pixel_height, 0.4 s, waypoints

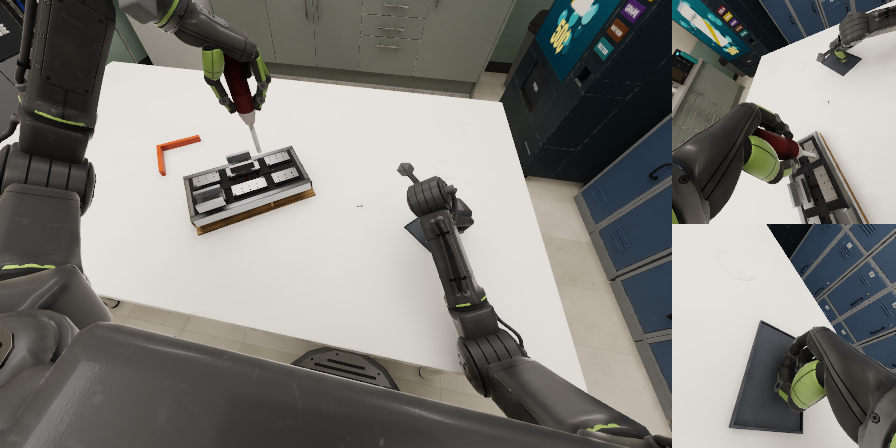R 269 549 364, 5 100 2, 91 -5 40, 0, tips 18 40 105, 19 54 107, 7 45 64, -10 42 57, -22 41 52. L -158 249 428, -4 100 2, -89 -3 -46, 27, tips 16 -23 124, 24 -64 126, 6 -65 125, -10 -43 57, -22 -42 51. Base. Head 12 56. Camera 553, 0 83 56, 100 0 0

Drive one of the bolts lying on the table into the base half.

R440224013t500504498i501496498m500500500r500501499l500501500 L244101305500500500485t501485497i498508497m500506498r500500499l501501501 B500500500
